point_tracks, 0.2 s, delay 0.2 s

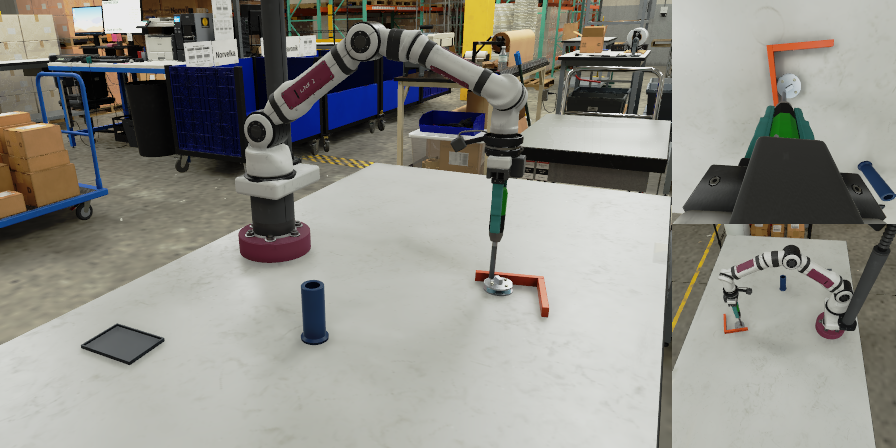R 310 -1 1038, 3 94 34, -43 32 -84, 27. Camera 504, -3 -94 -35
0: (500.6, 161.6, 0.996)
1: (498.0, 218.6, 1.057)
2: (493.7, 226.5, 1.018)

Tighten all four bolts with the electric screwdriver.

0: (503.3, 164.6, 0.994)
1: (501.0, 223.5, 1.045)
2: (499.3, 227.1, 1.028)
